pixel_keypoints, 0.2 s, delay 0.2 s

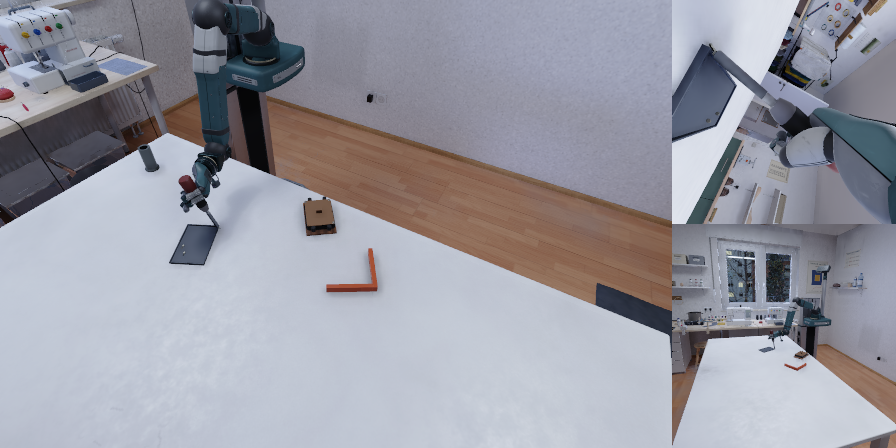R -433 -49 959, -71 61 -35, 64 35 -68, 0, tips 35 65 102, 20 40 64, 5 40 63. Base. Camera 780, 2 -70 -71

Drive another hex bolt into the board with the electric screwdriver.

R375434500338471502340474502t500501500i501509494m501505497 B500500500
